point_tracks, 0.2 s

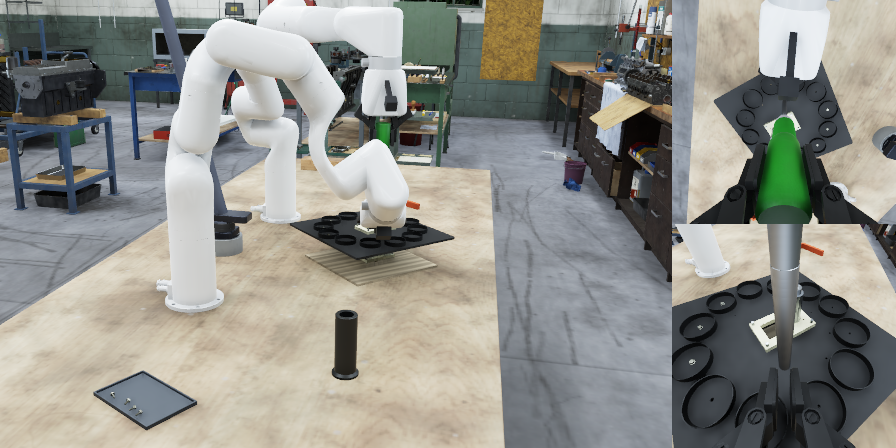R 105 2 1574, -1 24 97, 100 2 1, 11. L 108 -206 1541, -1 96 28, -99 2 -10, 34. Camera 596, 2 -96 -29
0: (383.2, 210.5, 1.458)
1: (372.6, 223.6, 1.574)
2: (385.6, 223.8, 1.575)
10: (383.2, 81.4, 1.508)
11: (370.1, 134.2, 1.539)
12: (393.2, 134.1, 1.544)

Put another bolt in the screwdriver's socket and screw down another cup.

0: (381.3, 210.1, 1.431)
1: (370.7, 223.5, 1.548)
2: (384.0, 223.7, 1.548)
10: (379.9, 77.4, 1.504)
11: (374.1, 130.3, 1.536)
12: (382.7, 130.3, 1.538)
